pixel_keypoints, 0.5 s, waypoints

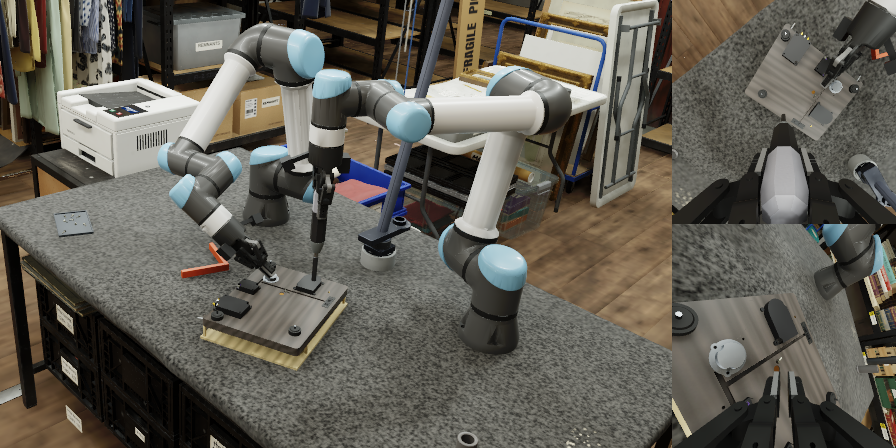R -174 109 1805, 70 69 15, 48 -31 -82, 8. L -34 -42 1615, -9 89 45, -21 -45 87, 32. Camera 1032, 9 -89 -44

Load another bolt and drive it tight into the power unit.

R416506489433571493446563502 L525421460511494453527503468
